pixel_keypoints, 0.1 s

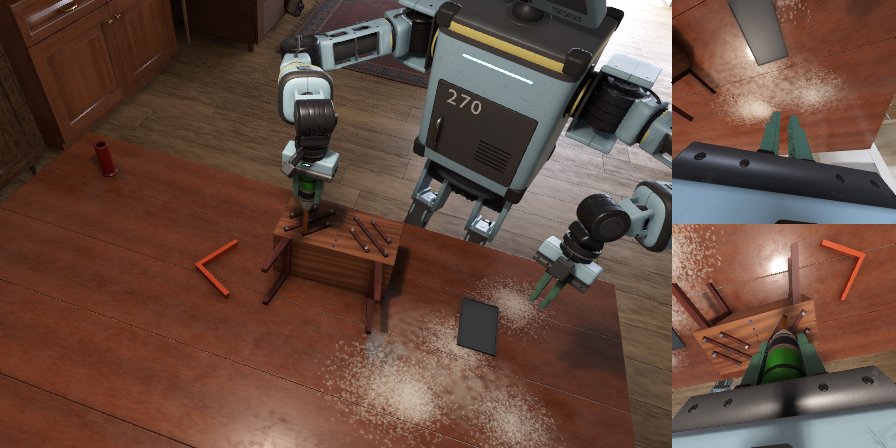R -64 -67 1065, -10 67 73, -95 -28 12, 37. L 418 154 968, -34 80 50, 68 58 -46, 12. Base. Camera 1019, 9 -68 -73

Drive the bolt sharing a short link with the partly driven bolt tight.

R474396505475459507466455503 L735544500 B500500500
